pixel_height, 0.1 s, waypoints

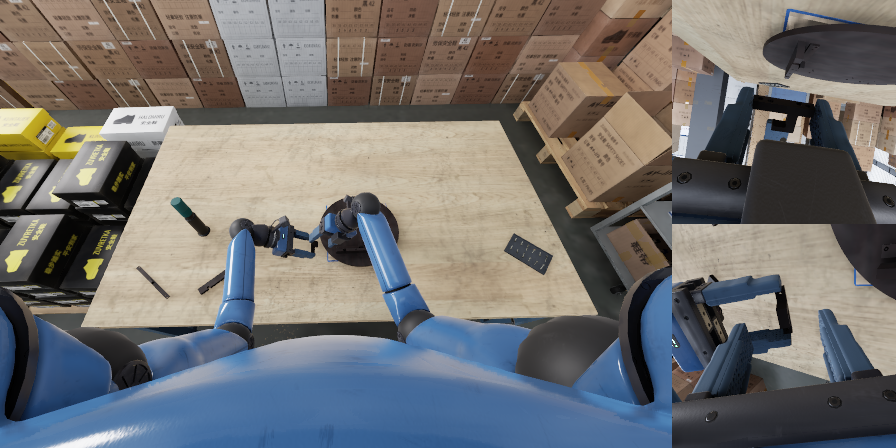R -45 737 365, -55 84 -1, 84 55 2, 60. L -85 780 362, 84 54 2, -2 0 100, 53. Base. Camera 894, 0 87 50, 100 0 0

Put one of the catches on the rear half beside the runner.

R321239156500501499468 L310246114500501500490 B500500500
